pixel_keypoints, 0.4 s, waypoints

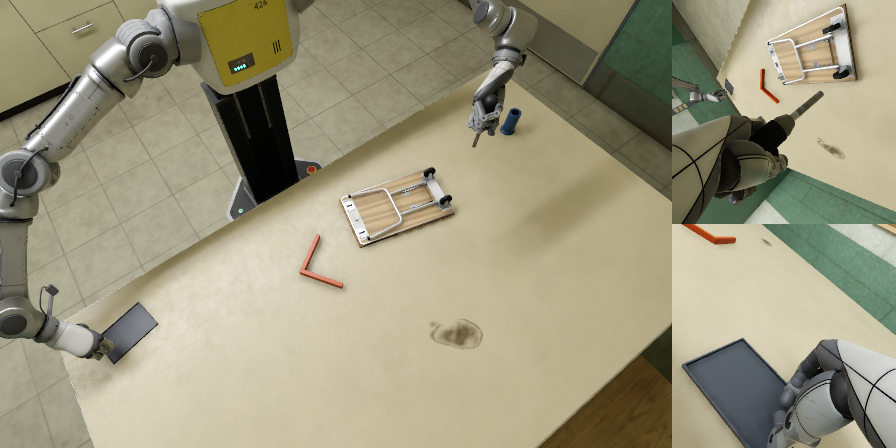R -621 318 1119, 6 38 92, 91 36 -21, 0, tips 18 39 123, 19 62 124, 7 47 80, -11 44 71. L 405 -230 999, 32 93 -18, 84 -37 -39, 0, tips 25 -81 121, 25 -85 104, 6 -57 89, -13 -44 81. Base. Camera 1894, -5 -47 -88

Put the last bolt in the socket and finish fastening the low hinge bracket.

R249668520272675518278679518t500500500i500500500m500500500r500500500 L647291499670354500662359500t503484488i500506499m500501496r500499496
